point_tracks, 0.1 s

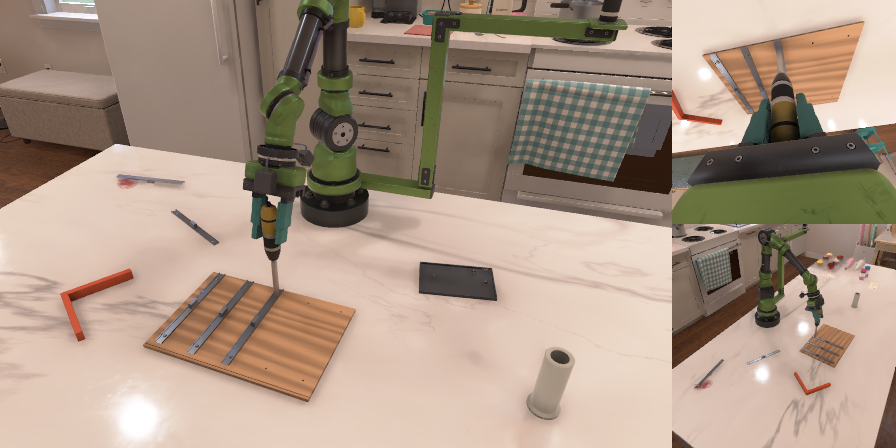R -117 17 857, -13 96 24, 93 20 -30, 35. Camera 632, -1 -84 -54
0: (275.4, 164.9, 0.829)
1: (254.8, 229.5, 0.866)
2: (282.7, 235.9, 0.849)

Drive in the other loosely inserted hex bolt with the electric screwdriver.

0: (275.7, 166.5, 0.831)
1: (263.4, 232.8, 0.863)
2: (274.0, 235.3, 0.856)
